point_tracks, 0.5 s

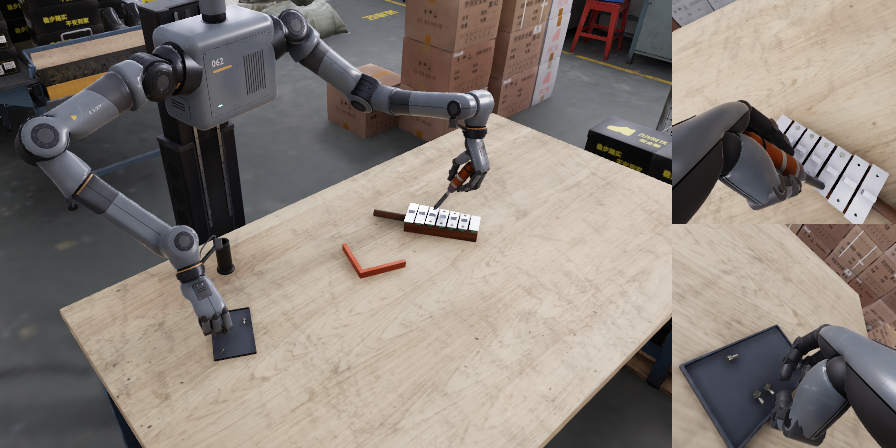R -277 241 1310, -2 79 61, 59 50 -63, 3, tips 17 33 107, 25 60 109, 6 44 75, -13 40 67. L 341 -117 1584, -46 62 63, -64 -73 25, 22, tips 16 -26 124, 25 -64 124, 6 -64 124, -14 -43 56. Base. Camera 991, -1 -81 -59
0: (210.1, 289.6, 1.237)
1: (213.6, 323.9, 1.317)
2: (218.1, 330.0, 1.302)
3: (0.017, 0.033, 0.107)
4: (0.025, 0.060, 0.109)
5: (0.006, 0.044, 0.075)
6: (-0.013, 0.040, 0.067)
10: (483.3, 151.5, 1.508)
11: (451.3, 176.1, 1.589)
12: (461.5, 186.7, 1.579)
13: (0.016, -0.026, 0.124)
14: (0.025, -0.064, 0.124)
15: (0.006, -0.064, 0.124)
16: (-0.014, -0.043, 0.056)
base: (0.000, 0.000, 0.000)

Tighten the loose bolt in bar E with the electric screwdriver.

0: (209.8, 289.5, 1.237)
1: (213.3, 323.9, 1.317)
2: (217.7, 329.9, 1.303)
3: (0.018, 0.033, 0.108)
6: (-0.013, 0.040, 0.066)
10: (474.7, 142.7, 1.493)
11: (448.7, 172.9, 1.573)
12: (455.9, 179.0, 1.565)
13: (0.021, -0.060, 0.111)
14: (0.024, -0.050, 0.119)
15: (0.006, -0.049, 0.118)
16: (-0.013, -0.042, 0.056)
